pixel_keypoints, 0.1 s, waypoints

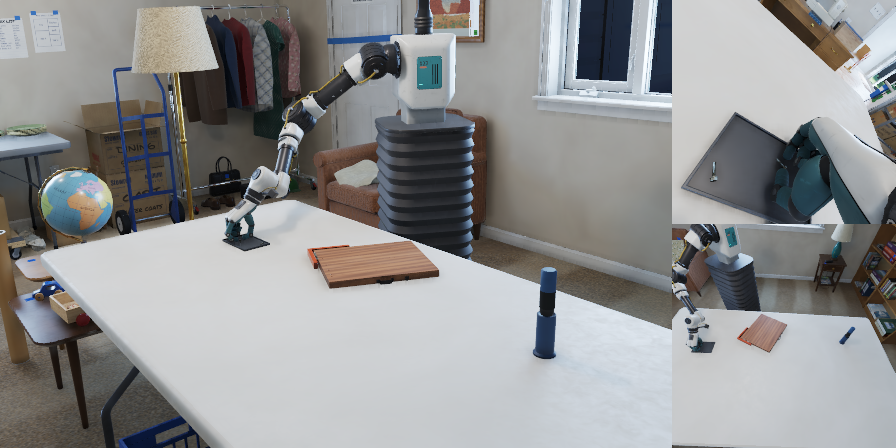R -317 58 2216, 1 96 28, -84 16 -51, 5, tips 18 33 106, 18 62 108, 6 43 75, -10 40 66, -21 39 60. Base. Camera 692, -4 -96 -29

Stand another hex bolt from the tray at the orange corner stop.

R402476501406527500403528502t500502500i500499500m500500500r500500500l501501499 B500500500
